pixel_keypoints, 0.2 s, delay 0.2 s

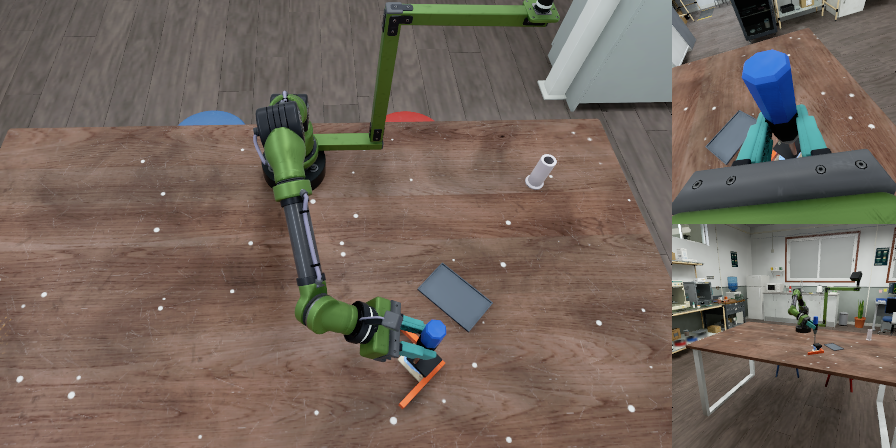R 160 210 824, 87 33 37, -11 85 -51, 33. Camera 1013, 2 -51 -86

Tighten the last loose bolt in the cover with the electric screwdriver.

R531653515587669505586686525
